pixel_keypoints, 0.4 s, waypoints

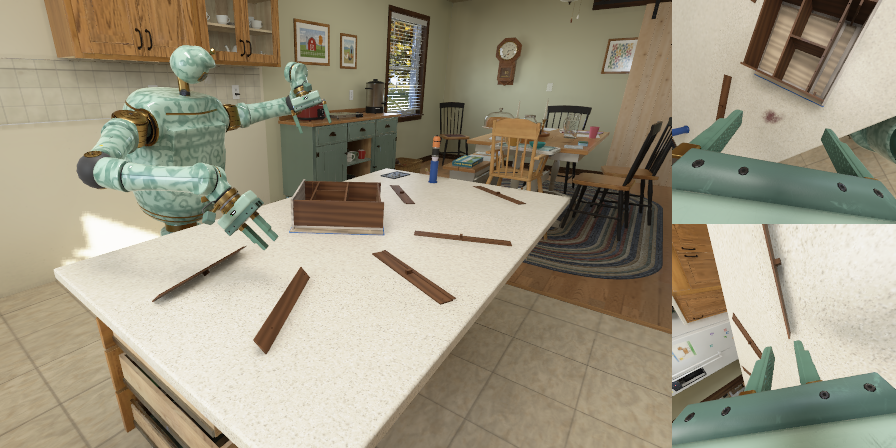R -170 41 942, 69 71 12, -69 61 37, 28. L -83 -391 1491, 34 92 18, -94 35 -1, 110. Base. Camera 1240, 0 -94 -35

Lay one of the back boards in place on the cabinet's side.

R399476500441516499427536502 L467308500463360500493343500 B500500500
